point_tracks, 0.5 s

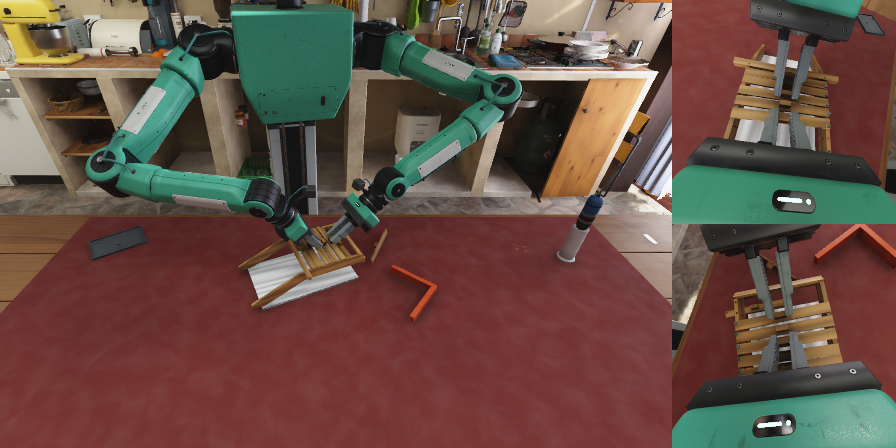R -54 46 943, 53 51 68, 41 54 -73, 17. L -7 34 961, -73 68 10, -41 -55 73, 17. Base. Camera 700, 1 -80 -60
0: (286.3, 217.1, 0.862)
1: (312.0, 236.5, 0.956)
2: (317.1, 244.5, 0.930)
10: (365.2, 205.3, 0.949)
11: (329.7, 231.6, 0.974)
12: (335.2, 239.3, 0.947)
base: (0.000, 0.000, 0.000)

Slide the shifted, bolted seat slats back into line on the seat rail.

0: (287.1, 219.4, 0.867)
1: (312.8, 239.5, 0.960)
2: (316.7, 245.8, 0.939)
10: (364.6, 206.4, 0.947)
11: (330.2, 234.1, 0.968)
12: (333.0, 238.4, 0.953)
